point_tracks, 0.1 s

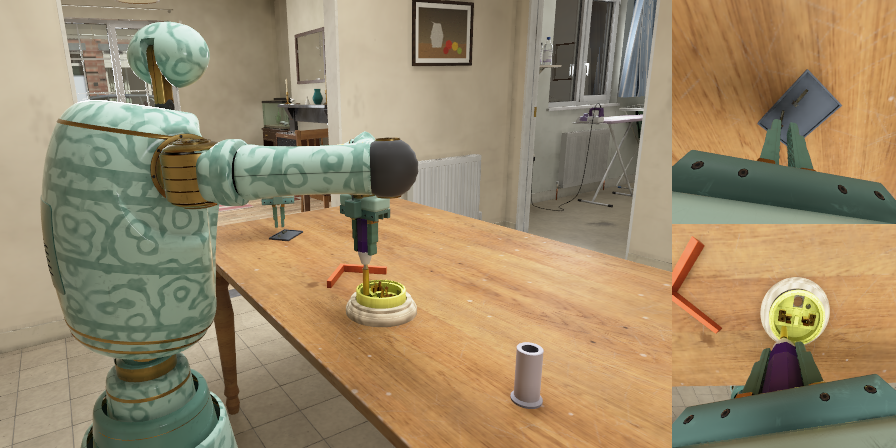R 65 52 1089, 4 96 26, 66 17 -73, 32. L -197 -1 1708, 4 97 26, 99 -6 10, 11. Base. Camera 486, -4 -96 -26
0: (363.2, 193.6, 1.057)
1: (356.2, 244.1, 1.108)
2: (372.8, 249.0, 1.070)
10: (276.3, 188.8, 1.677)
11: (283.0, 222.4, 1.709)
12: (274.1, 222.9, 1.706)
base: (0.000, 0.000, 0.000)

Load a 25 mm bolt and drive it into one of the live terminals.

0: (363.2, 193.0, 1.057)
1: (357.7, 244.0, 1.104)
2: (371.1, 247.9, 1.073)
10: (276.3, 188.9, 1.677)
11: (283.0, 222.5, 1.710)
12: (274.1, 223.0, 1.706)
